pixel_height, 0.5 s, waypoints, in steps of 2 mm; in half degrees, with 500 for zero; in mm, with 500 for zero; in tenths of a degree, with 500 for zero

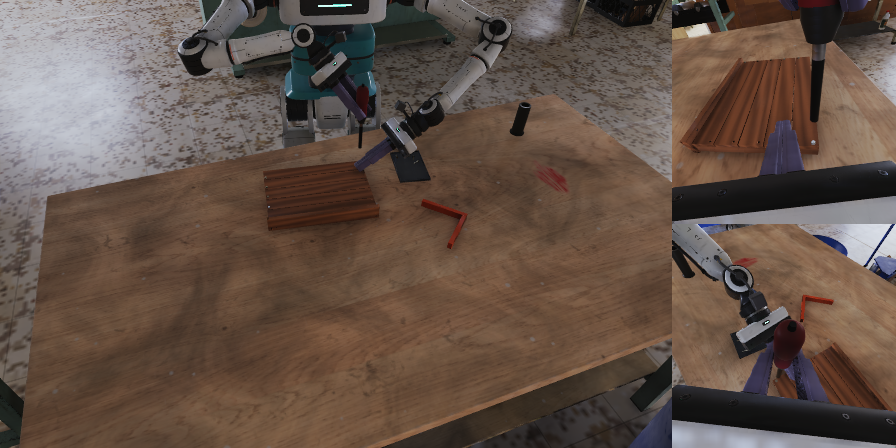R 80 724 1181, 63 71 -32, -45 0 -89, 29. L 75 883 1140, -80 53 -28, -34 0 94, 0. Base. Camera 1693, 0 70 71, 100 0 0

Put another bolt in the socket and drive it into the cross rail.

R365102507500533499472 L366155419514496495509 B500500500
